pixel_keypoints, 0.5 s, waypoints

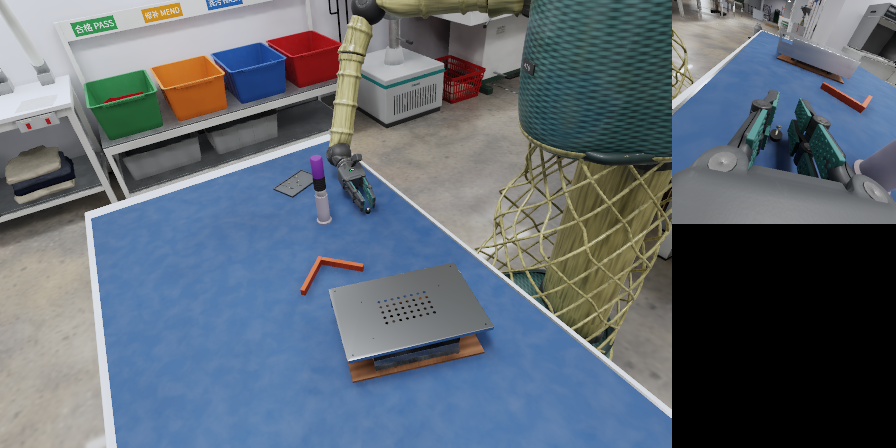R 95 -73 1361, 37 72 -58, -93 29 -23, 24. Base. Camera 831, -9 -78 -61

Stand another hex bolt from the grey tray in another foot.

R515423493532460490527463494 B500500500
